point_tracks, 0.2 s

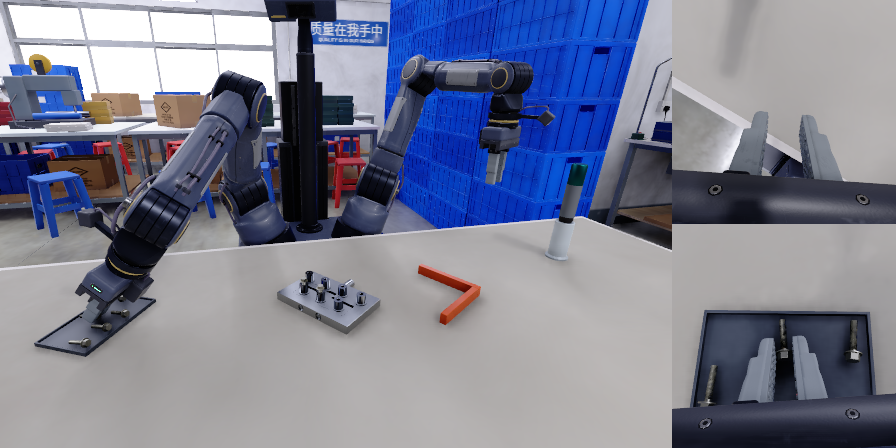R -404 146 583, -64 69 35, 13 -35 93, 14. L 385 -112 841, -1 94 35, -72 24 -65, 25. Base. Camera 369, 0 -93 -36
0: (126.5, 263.5, 0.541)
1: (87.9, 315.3, 0.567)
2: (103.2, 303.7, 0.598)
10: (501.7, 125.9, 0.799)
11: (488.9, 178.3, 0.827)
12: (496.9, 175.5, 0.856)
base: (0.000, 0.000, 0.000)

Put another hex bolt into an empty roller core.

0: (126.0, 263.8, 0.541)
1: (90.7, 313.2, 0.573)
2: (99.8, 306.2, 0.592)
10: (501.6, 125.8, 0.799)
11: (488.8, 178.3, 0.827)
12: (496.9, 175.4, 0.856)
